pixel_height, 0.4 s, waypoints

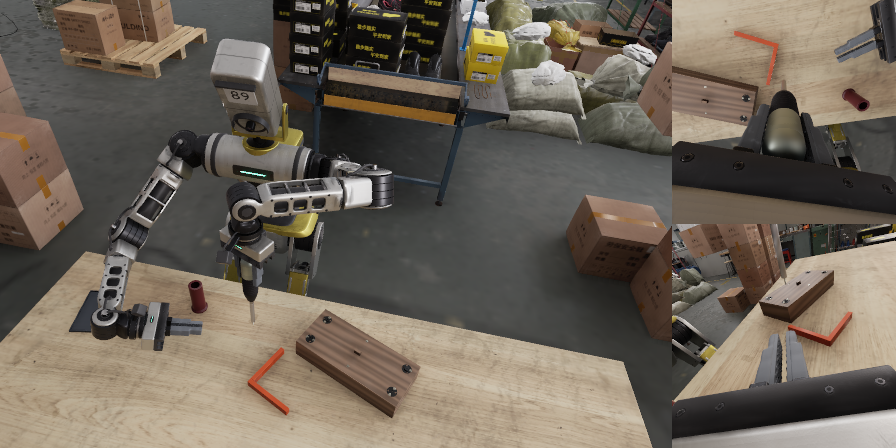R -284 932 665, 97 21 14, 15 0 -99, 7. L -143 736 671, -1 100 0, -83 -1 56, 36. Base. Camera 1077, 5 65 76, 100 -7 0

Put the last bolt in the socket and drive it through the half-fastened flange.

R181328145500500500501 L289283328500500500490 B500500500
